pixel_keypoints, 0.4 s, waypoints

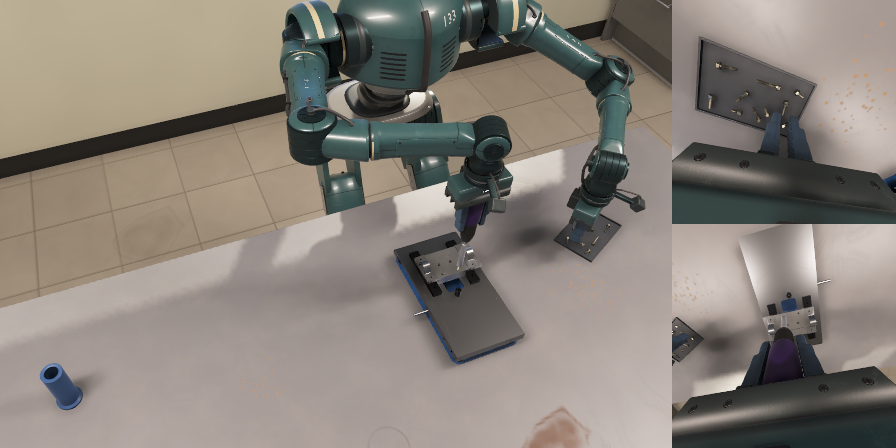R 260 -6 1177, 0 66 75, -93 27 -24, 35. L 552 23 1388, 0 66 75, -58 61 -54, 11. Base. Camera 1091, 0 -66 -75

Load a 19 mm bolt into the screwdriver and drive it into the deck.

R642432504635495501627500508 L755459500 B500500500
